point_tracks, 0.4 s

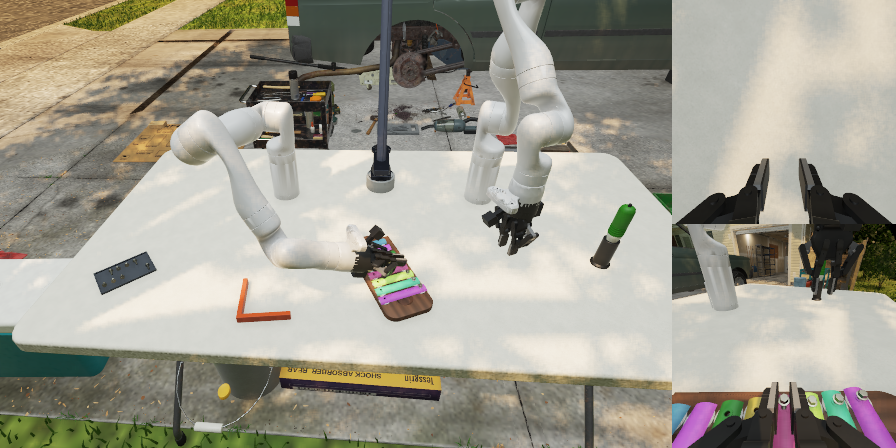R 161 95 1054, 89 9 45, 32 58 -75, 11. L 438 47 1005, 3 78 62, -33 -58 74, 30. Camera 790, -3 -78 -62
0: (356.6, 256.5, 1.001)
1: (393.2, 255.0, 1.066)
2: (398.2, 262.5, 1.043)
10: (520.1, 203.2, 0.930)
11: (501.4, 235.7, 1.024)
12: (514.2, 247.8, 0.987)

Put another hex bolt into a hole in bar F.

0: (356.6, 257.2, 1.002)
1: (393.4, 256.1, 1.066)
2: (397.9, 262.7, 1.045)
10: (520.1, 203.2, 0.930)
11: (501.4, 235.6, 1.024)
12: (514.2, 247.8, 0.987)
